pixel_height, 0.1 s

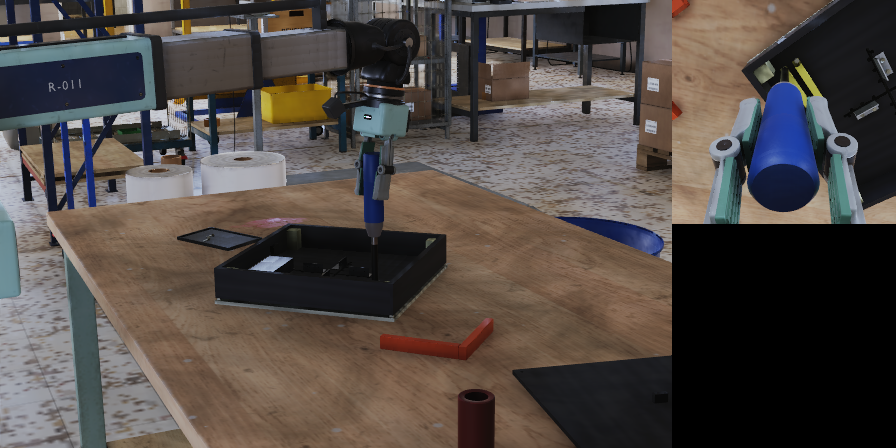R 47 378 1707, -14 99 -10, -61 0 80, 31. Base. Camera 583, -1 25 97, 100 2 0

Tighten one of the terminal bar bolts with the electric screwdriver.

R371187204500500500490
